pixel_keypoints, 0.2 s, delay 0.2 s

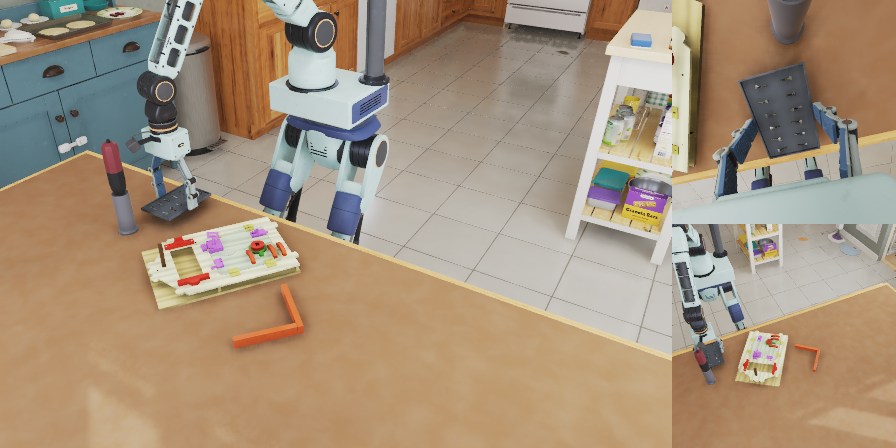R -398 -68 1454, 1 84 54, -85 -28 45, 95. Base. Camera 773, 0 -84 -54

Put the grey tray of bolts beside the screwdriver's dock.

R335402506358475507327458504 B500500500
